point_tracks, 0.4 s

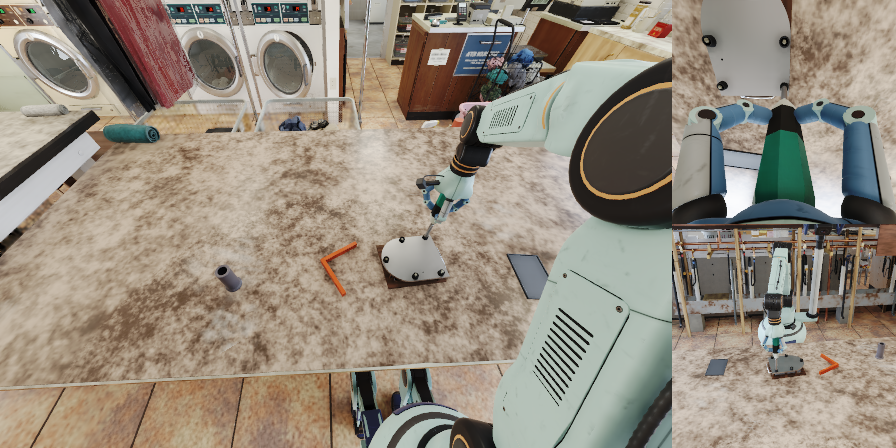R 289 -31 636, -3 64 77, 38 -70 60, 29, tips 0 -23 132, 19 9 132, -19 12 131. Base. Camera 639, 0 -62 -78
0: (455.8, 178.6, 0.543)
1: (436.1, 218.0, 0.621)
2: (437.9, 206.4, 0.650)
3: (0.000, -0.023, 0.132)
4: (0.019, 0.009, 0.132)
5: (-0.019, 0.012, 0.131)
base: (0.000, 0.000, 0.000)

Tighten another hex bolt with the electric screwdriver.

0: (454.0, 181.5, 0.552)
1: (435.0, 218.2, 0.634)
2: (436.3, 210.2, 0.654)
3: (0.000, -0.005, 0.120)
4: (-0.007, -0.005, 0.110)
5: (0.005, 0.000, 0.112)
